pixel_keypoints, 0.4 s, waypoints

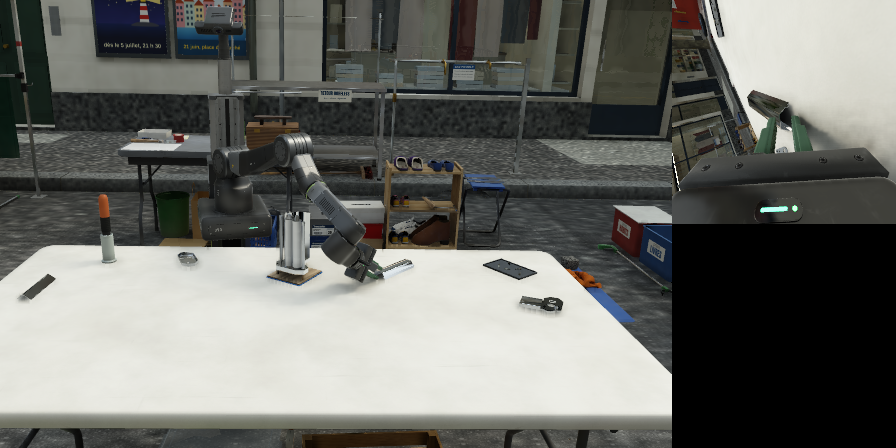R 127 151 1920, 55 37 75, -41 90 -14, 21. Base. Camera 1518, 2 -95 -31

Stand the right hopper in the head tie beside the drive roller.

R520551501543558501536580501 B500500500
